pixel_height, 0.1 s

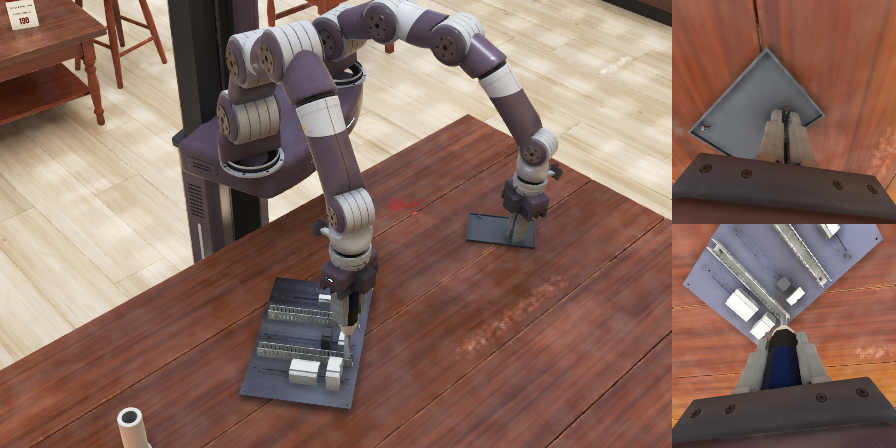R 28 1069 1053, 0 100 -1, 68 1 74, 33. L 400 1202 1421, -7 100 -4, 46 0 -89, 9. Base. Camera 1218, 0 64 77, 100 -1 0

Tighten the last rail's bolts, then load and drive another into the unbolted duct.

R348308149500500500468 L515233016500500500501 B500500500
